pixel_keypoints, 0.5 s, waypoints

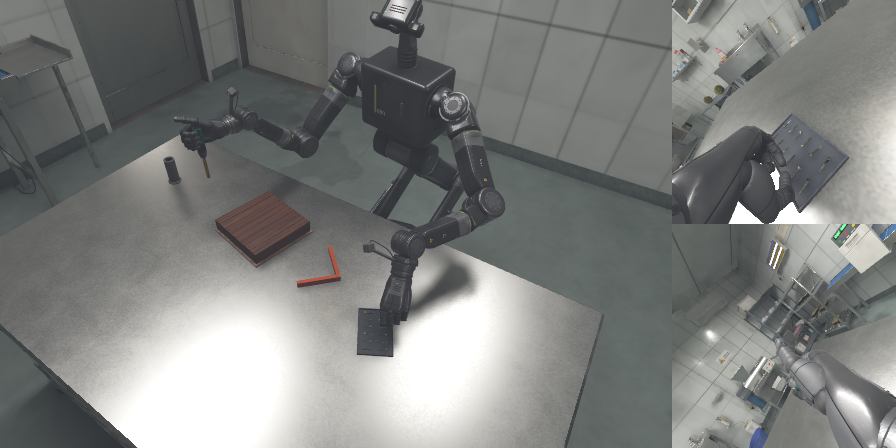R -435 -243 1349, -16 66 -73, -99 -11 12, 0, tips 65 95 79, 22 48 76, 5 45 74, -11 43 73, -29 47 75. L 140 264 1247, -2 77 64, 31 -60 74, 0, tips 17 -35 107, 19 -58 108, 6 -43 74, -10 -40 66, -21 -39 59. Base. Camera 1059, 1 -73 -68

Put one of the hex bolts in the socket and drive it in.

R369348500357378500351377500t500500500i500500497m500500496r500501498l500500499 L551602511548640513546651508t500500499i500499500m500500500r500500500l500500500 B500500500
